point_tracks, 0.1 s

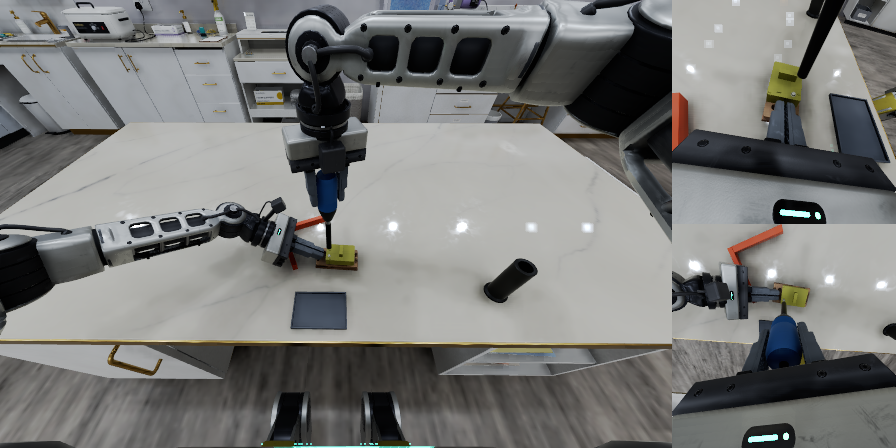R -16 -50 393, 0 67 74, 95 -23 21, 37. L -44 70 544, 87 38 33, -7 74 -66, 2. Base. Head 0 48. Camera 1240, 0 -67 -74
0: (323.4, 127.2, 0.304)
1: (310.1, 198.0, 0.387)
2: (341.5, 191.4, 0.399)
10: (269.2, 234.2, 0.504)
11: (316.3, 255.8, 0.536)
12: (317.4, 248.1, 0.551)
base: (0.000, 0.000, 0.000)
head: (-0.001, 0.837)

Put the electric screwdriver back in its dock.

0: (323.1, 124.2, 0.301)
1: (312.7, 195.7, 0.385)
2: (338.8, 190.2, 0.395)
10: (268.8, 232.9, 0.501)
11: (316.0, 255.5, 0.532)
12: (317.3, 246.6, 0.550)
head: (-0.001, 0.835)
